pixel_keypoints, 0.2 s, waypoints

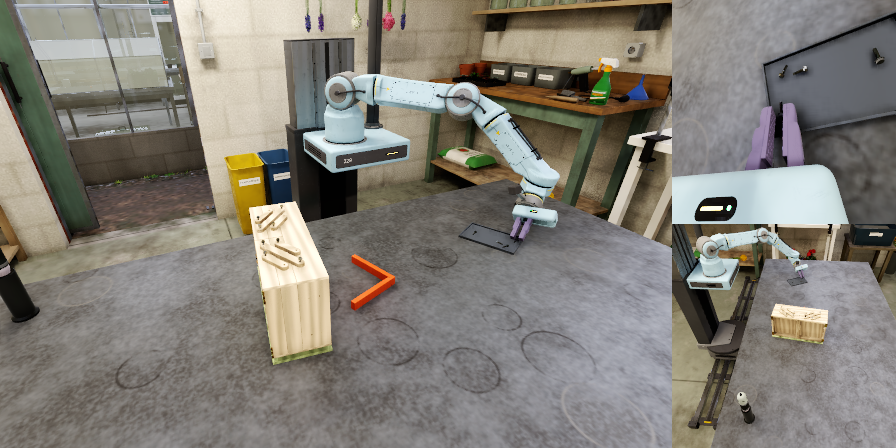R 493 29 978, -51 81 -30, -72 -20 67, 10. Base. Camera 521, -2 -88 -48

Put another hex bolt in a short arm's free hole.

R692463500681516504674514497
